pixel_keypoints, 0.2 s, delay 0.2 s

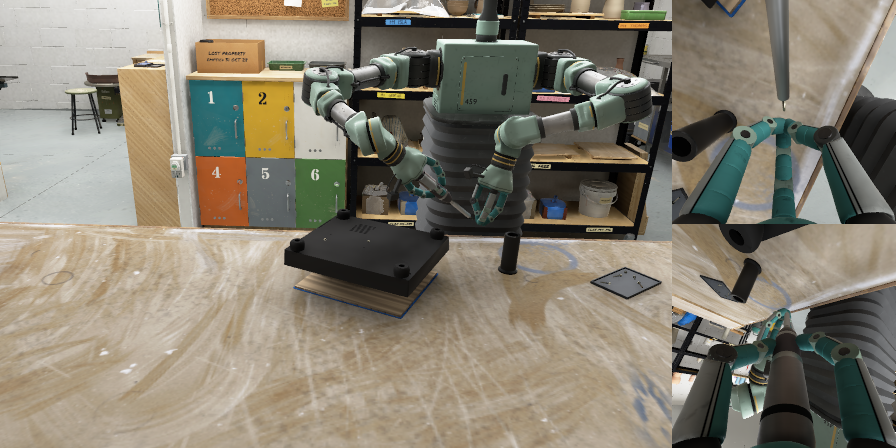R 258 -90 1404, 74 48 47, -25 -46 85, 23, tips 0 -18 145, 21 11 146, -14 8 145. L 390 -11 1489, -27 92 29, -71 -39 59, 0, tips 0 4 146, 4 -1 146, -5 -4 146. Base. Camera 641, 1 -93 -38

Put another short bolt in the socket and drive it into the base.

R570400493604444496598436492t500529482i458477466m537484470 L663429501643488502653495500t500497496i493502494m508506493 B500500500
